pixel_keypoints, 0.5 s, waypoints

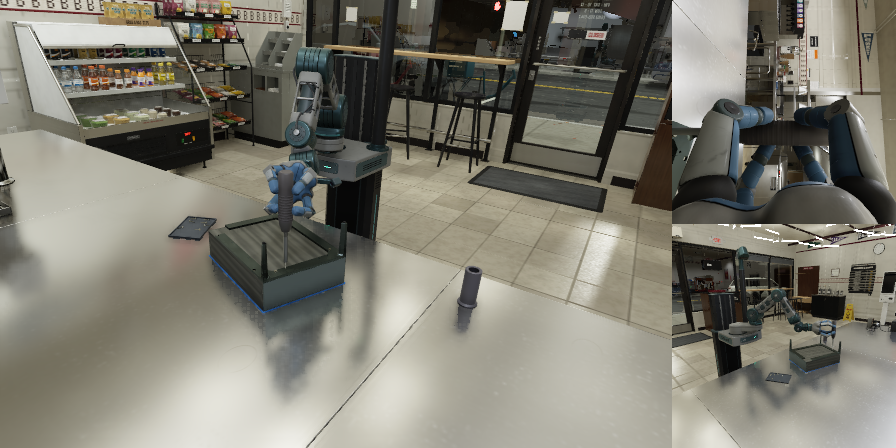R -108 -54 941, -9 41 -91, -66 -70 -25, 43, tips 0 -32 156, 31 0 156, 0 30 156, -30 0 155. Base. Camera 1358, 5 -91 -41

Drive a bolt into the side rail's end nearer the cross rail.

R459440503457479501441454505t500521491i466501481m501465479r532500483 B500500500
